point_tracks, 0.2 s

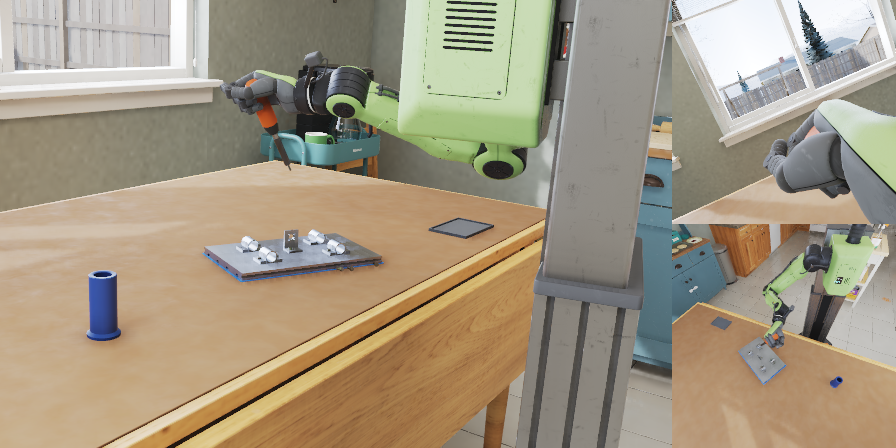R -196 -206 1385, -90 41 -12, -35 -54 77, 0, tips 35 64 102, 20 38 68, 5 37 67, -10 35 61. Base. Camera 466, 5 -97 -25
0: (284.7, 76.4, 1.399)
1: (222.9, 106.2, 1.378)
2: (220.2, 101.2, 1.393)
3: (0.035, 0.064, 0.102)
4: (0.020, 0.038, 0.068)
5: (0.005, 0.037, 0.067)
6: (-0.010, 0.035, 0.061)
base: (0.000, 0.000, 0.000)

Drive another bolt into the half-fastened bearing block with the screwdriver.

0: (284.6, 76.1, 1.399)
1: (223.0, 106.3, 1.378)
2: (220.2, 101.3, 1.393)
3: (0.034, 0.065, 0.102)
4: (0.021, 0.047, 0.057)
5: (0.006, 0.046, 0.057)
6: (-0.010, 0.042, 0.054)
